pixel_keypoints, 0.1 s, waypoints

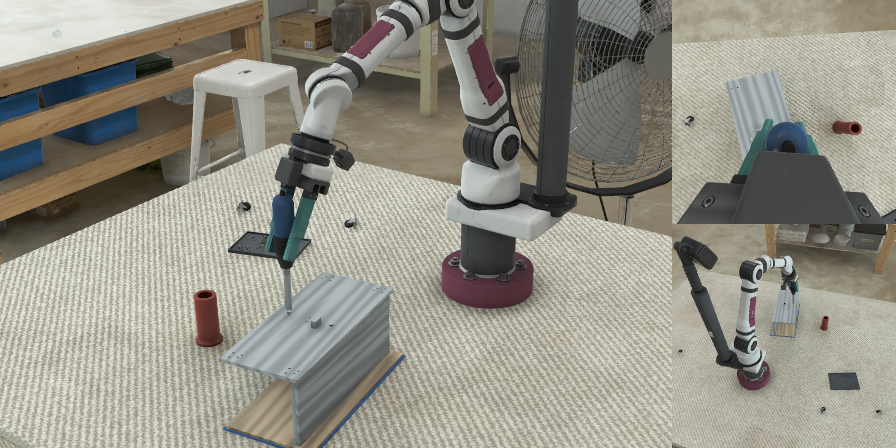R -82 37 1500, -29 95 12, -66 -29 69, 33. Camera 887, -3 -91 -41

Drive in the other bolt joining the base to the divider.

R468425502449541509441535494
